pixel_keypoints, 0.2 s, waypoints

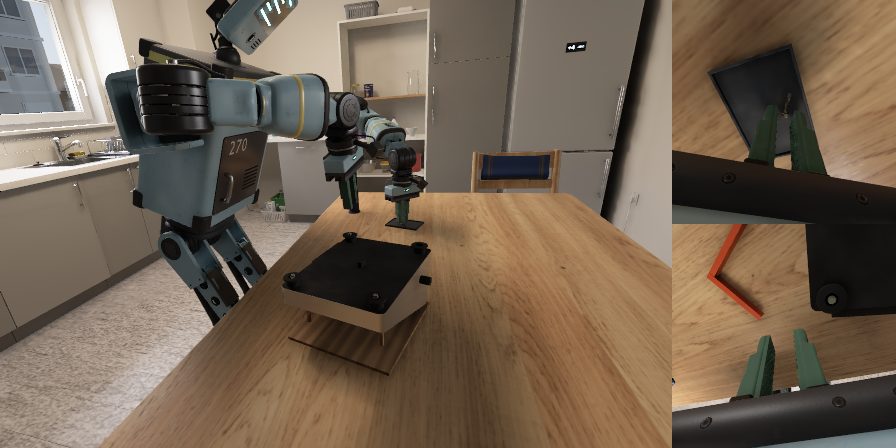R 33 -53 788, 14 86 49, -41 50 -76, 20. L 229 -18 1168, 7 94 33, -90 20 -39, 14. Base. Camera 419, -7 -94 -34

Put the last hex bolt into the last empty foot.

R504377533517437545512450551 L565442503561494503569491503 B500500500
